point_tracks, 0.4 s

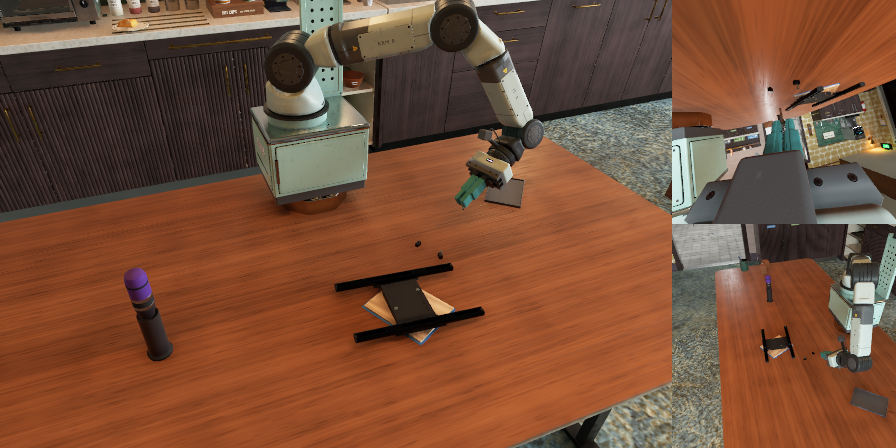R 303 -59 1153, -67 73 -10, 59 45 -67, 6. Camera 1505, -1 -80 -59
0: (494.3, 162.1, 1.165)
1: (457.9, 196.0, 1.162)
2: (466.2, 200.6, 1.145)

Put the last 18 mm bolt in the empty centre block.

0: (471.6, 178.4, 1.181)
1: (443.0, 211.4, 1.142)
2: (450.6, 214.4, 1.131)
